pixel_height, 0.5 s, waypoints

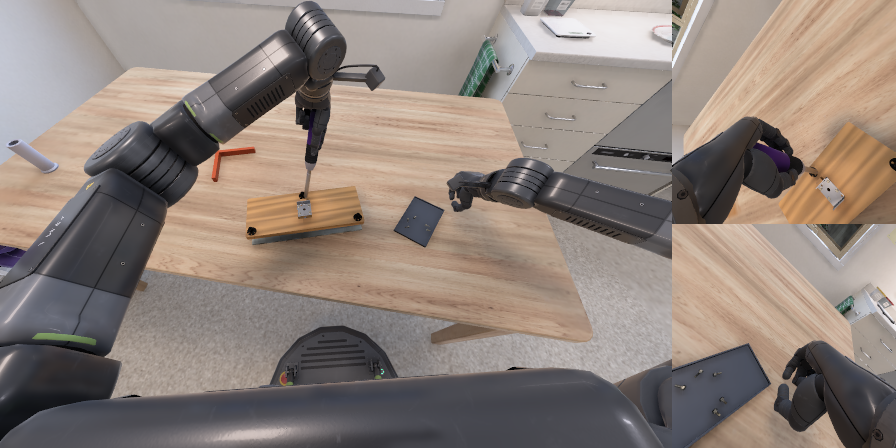R 324 499 382, 0 100 0, 7 0 100, 1, tips 17 36 106, 18 59 108, 7 44 74, -10 40 66, -21 39 60. L -49 358 444, -20 94 -29, -4 -31 -95, 21, tips 16 -26 124, 24 -60 125, 6 -64 125, -11 -41 58, -22 -42 51. Base. Head -3 53. Camera 556, 0 85 53, 100 0 0

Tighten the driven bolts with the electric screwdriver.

R451202057500500500501t500500500i500500500m500500500r500500500l500500500 L320140199487500510486t501477493i498511496m500510496r500499498l501500500 B500500500
